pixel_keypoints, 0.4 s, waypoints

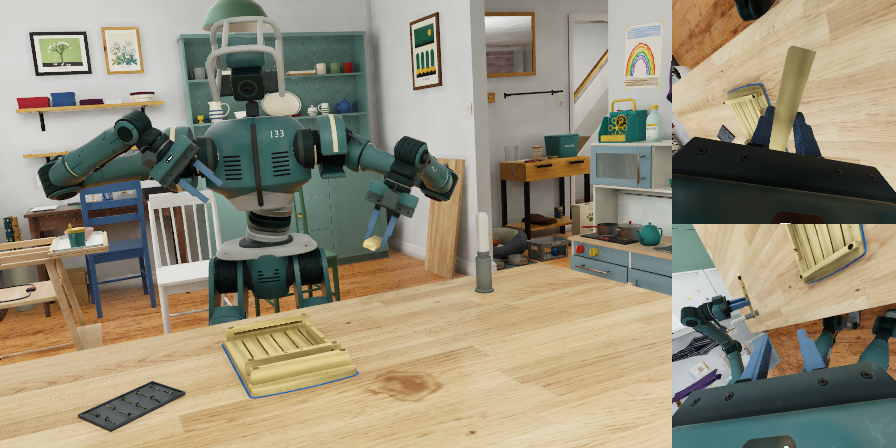R -278 -75 1319, 76 63 18, -65 76 5, 38. L 91 33 1351, -36 93 11, 91 38 -16, 27. Base. Camera 447, -8 -98 -16

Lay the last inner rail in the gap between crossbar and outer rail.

R346390491397428491381459491 L499425504473494504466487497 B500500500
